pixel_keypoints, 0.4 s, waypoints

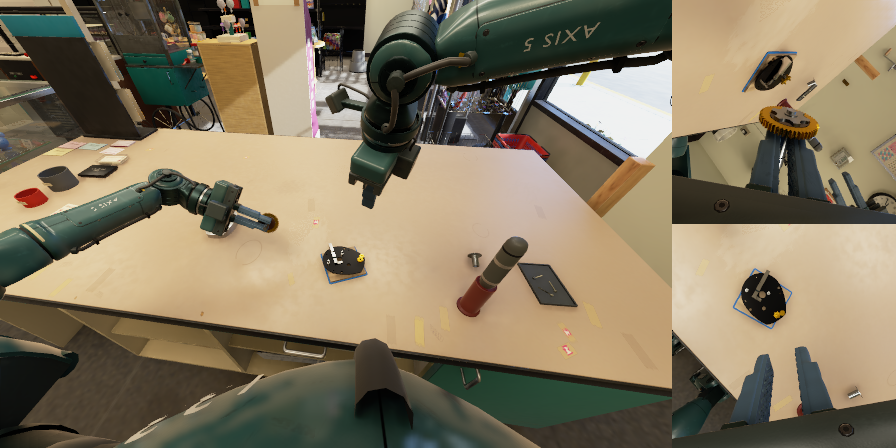R 63 -50 406, -1 51 86, 49 -75 45, 22. L -164 -1 545, 90 37 22, 40 -90 -15, 9. Base. Camera 504, 0 -72 -69

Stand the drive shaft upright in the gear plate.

R548376524529471518539446517 L419492454476491445476503430 B500500500
